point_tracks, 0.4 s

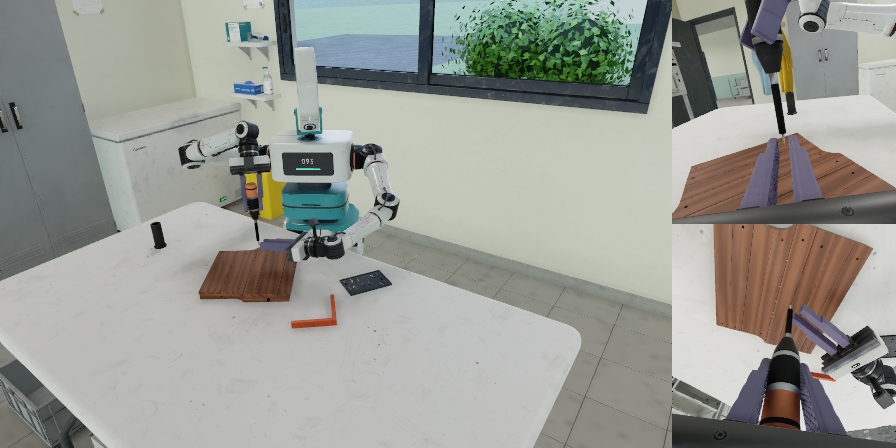R -271 -54 1571, 10 99 -11, 99 -9 9, 36. L -240 69 1630, -91 -3 42, 39 -41 82, 14. Base. Camera 875, -4 -90 -44
0: (249.7, 170.7, 1.584)
1: (243.9, 207.2, 1.569)
2: (261.2, 205.7, 1.573)
10: (295.2, 244.9, 1.580)
11: (267.0, 241.0, 1.644)
12: (261.9, 245.5, 1.616)
base: (0.000, 0.000, 0.000)

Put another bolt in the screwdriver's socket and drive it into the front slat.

0: (243.6, 174.1, 1.569)
1: (242.8, 210.5, 1.555)
2: (249.0, 210.0, 1.557)
10: (312.9, 241.7, 1.552)
11: (285.8, 245.3, 1.625)
12: (281.1, 248.5, 1.599)
